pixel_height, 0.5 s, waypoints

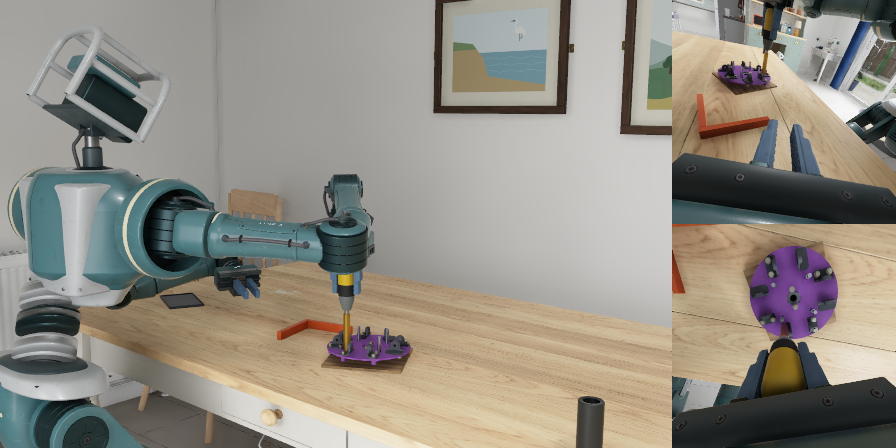R 22 375 1641, 1 100 2, 95 -1 -33, 36. L -209 451 1914, 44 22 -87, -89 0 -45, 18. Base. Camera 543, 0 14 99, 100 0 0

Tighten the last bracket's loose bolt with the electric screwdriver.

R346290161499500501464 L250292091500500500500 B500500500
